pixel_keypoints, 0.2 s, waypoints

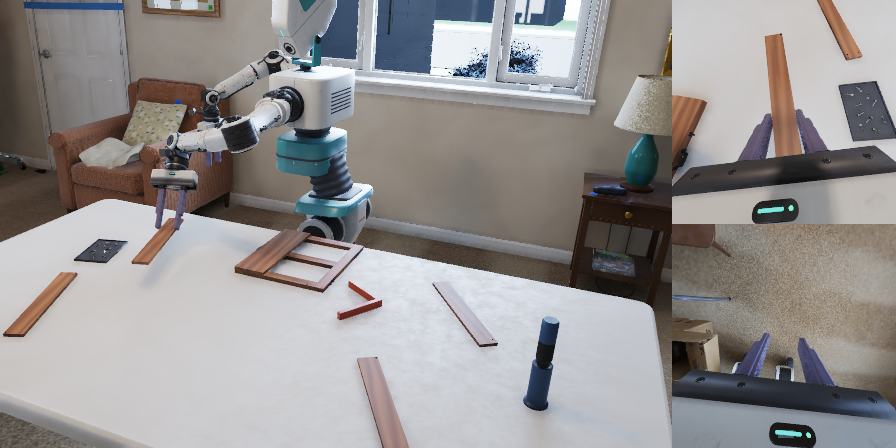R -500 -258 2470, -3 93 37, 42 -33 85, 53. L -493 3 1771, -7 96 -28, -100 -5 5, 44. Base. Camera 767, 3 -93 -37

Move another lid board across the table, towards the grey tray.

R376362500 L338441523324496524341497524
